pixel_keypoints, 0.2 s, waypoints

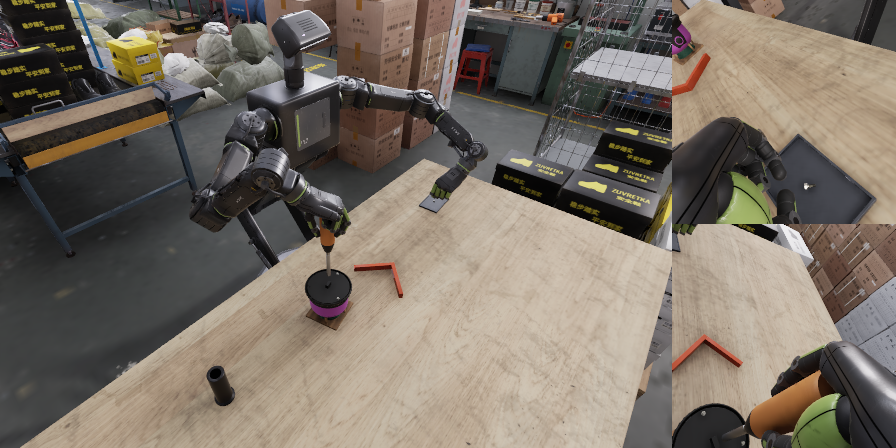R -20 17 876, 4 75 66, 99 -12 8, 28, tips 14 24 124, 23 67 125, 6 67 125, -10 43 56, -21 41 51. L 405 -107 1454, -8 67 74, 84 -35 41, 2, tips 18 -34 106, 18 -60 108, 6 -43 74, -10 -40 66, -21 -39 60. Base. Camera 884, -1 -77 -64

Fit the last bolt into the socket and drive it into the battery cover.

R488447499484510500497507499t502521494i498488496m500491497r500500500l501499501 L609428498601462498599463502t500501500i500500500m500500500r500500500l500500500 B500500500
